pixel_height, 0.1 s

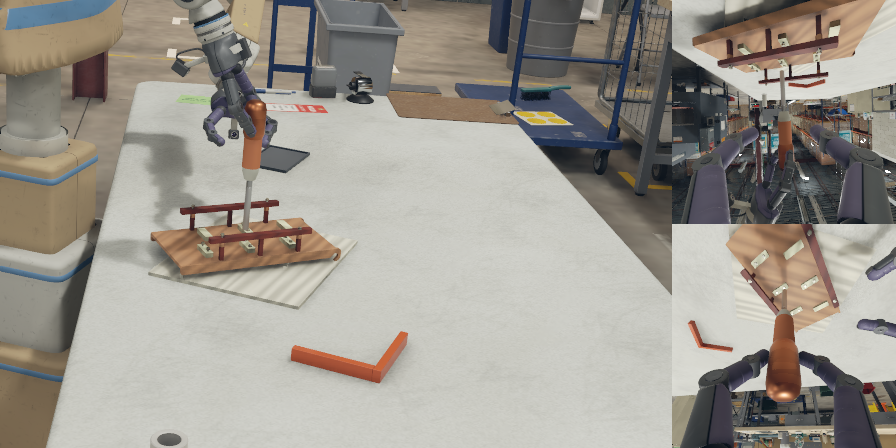R -87 499 1705, 44 90 -5, 14 -1 99, 29, tips 0 -23 145, 0 22 145. L -109 566 1826, 19 31 -93, 98 0 20, 60, tips 0 38 146, 0 -38 147. Base. Camera 739, 3 36 93, 100 -9 0

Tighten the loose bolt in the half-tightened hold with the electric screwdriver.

R252122241496500501485t500522491i500468485 L241140174500500500501t500499500i500500500 B500500500
